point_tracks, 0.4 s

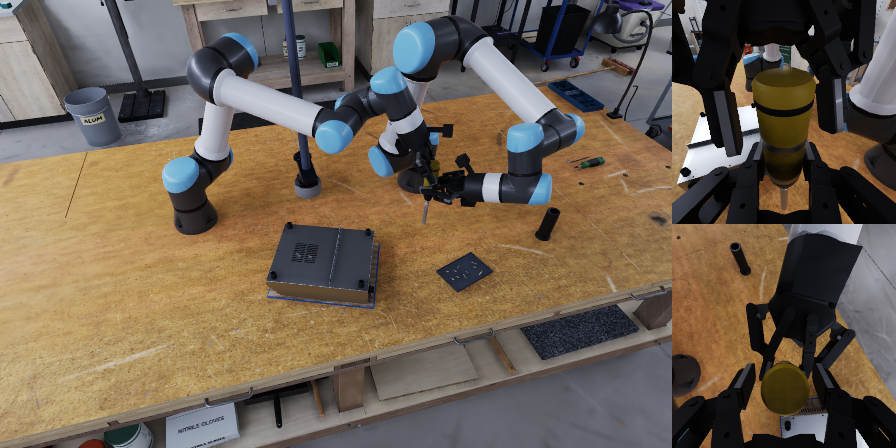R 259 -143 1114, 50 70 51, -22 67 -70, 62. L 264 -106 1148, -83 -8 55, 48 -62 62, 35. Camera 999, -2 -73 -69
0: (413.1, 133.8, 1.053)
1: (431.9, 161.2, 1.143)
2: (430.1, 178.9, 1.085)
10: (473.7, 186.4, 1.081)
11: (433.2, 179.4, 1.165)
12: (426.5, 190.6, 1.130)

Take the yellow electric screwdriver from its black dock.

0: (413.3, 134.0, 1.054)
1: (431.7, 165.5, 1.130)
2: (430.8, 174.6, 1.100)
10: (473.8, 186.2, 1.081)
11: (431.2, 182.7, 1.154)
12: (428.7, 186.9, 1.141)
